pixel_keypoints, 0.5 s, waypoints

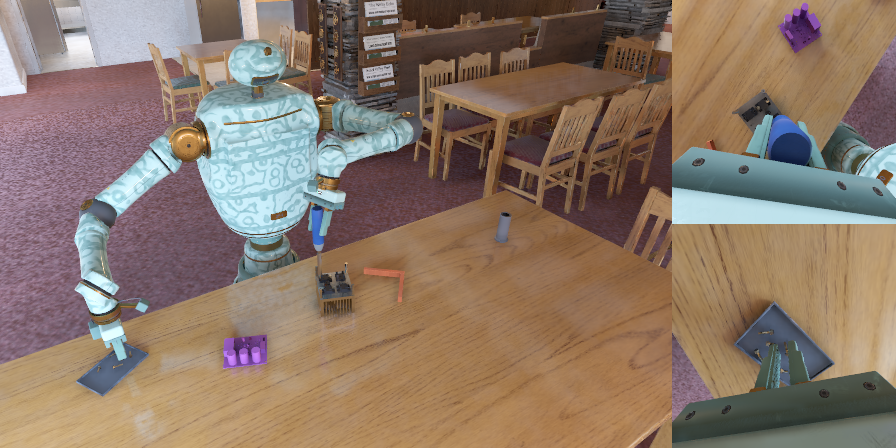R -551 328 1181, 2 86 52, 53 43 -73, 13. L -51 14 1291, -20 94 27, -77 -32 55, 32. Base. Camera 930, -2 -85 -52

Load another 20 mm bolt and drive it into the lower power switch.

R273636500 L489449505478508498484511512
